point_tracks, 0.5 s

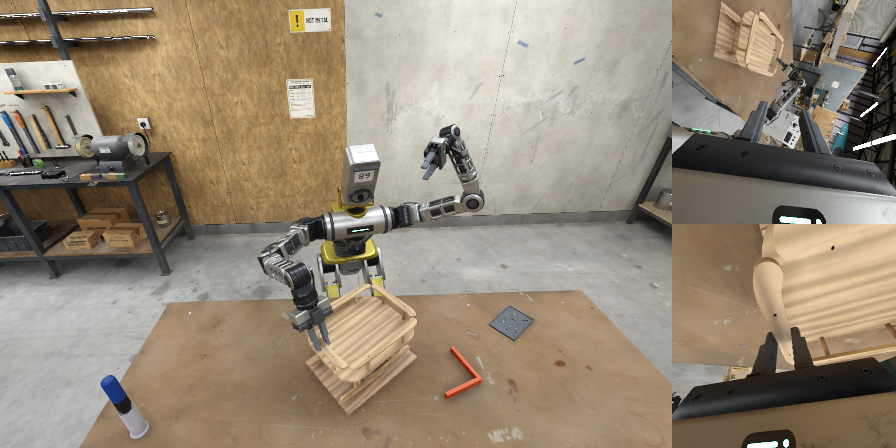R -40 337 904, 31 94 17, 78 -35 51, 20. L 319 -187 1138, -55 75 -38, -30 -60 -74, 44. Base. Camera 944, -4 -86 -51
0: (307.3, 304.4, 0.884)
1: (315.1, 346.2, 0.894)
2: (326.7, 338.4, 0.915)
10: (439.0, 148.3, 1.184)
11: (423.8, 163.9, 1.114)
12: (425.5, 176.9, 1.162)
base: (0.000, 0.000, 0.000)

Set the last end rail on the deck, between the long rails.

0: (307.1, 304.9, 0.885)
1: (312.7, 348.2, 0.891)
2: (328.8, 337.3, 0.920)
10: (439.0, 148.3, 1.184)
11: (423.7, 163.9, 1.114)
12: (425.4, 176.9, 1.162)
